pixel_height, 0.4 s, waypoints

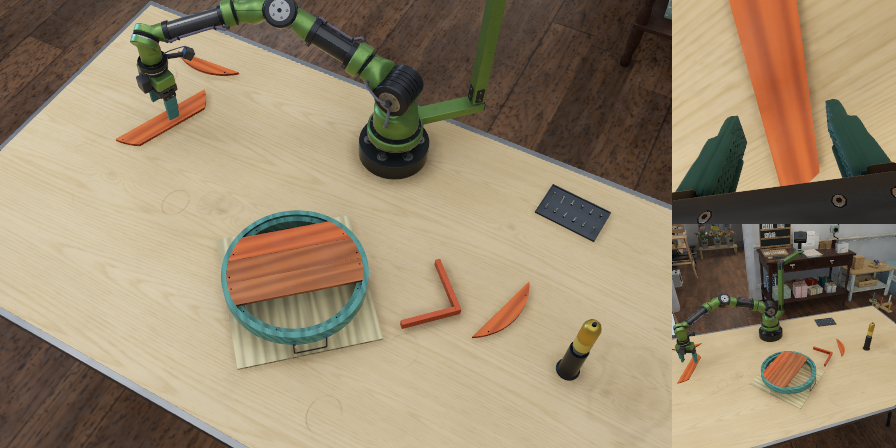R -433 1410 1323, 0 100 0, 64 0 -77, 69. Camera 1468, 0 83 56, 100 1 0

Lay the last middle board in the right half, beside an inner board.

R181105023500500500500
